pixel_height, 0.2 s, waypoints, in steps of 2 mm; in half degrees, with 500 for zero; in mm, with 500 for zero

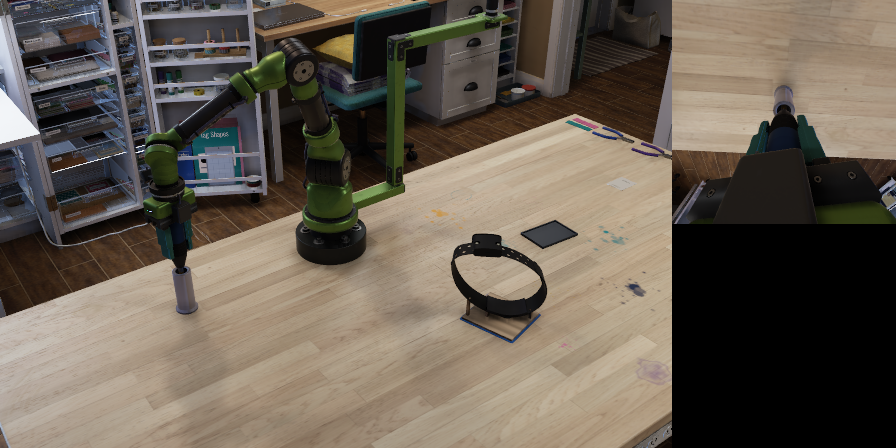R -350 842 1323, 0 100 0, -66 0 -75, 38. Camera 1757, -1 52 86, 100 3 0

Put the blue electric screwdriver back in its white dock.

R177252451500500500490
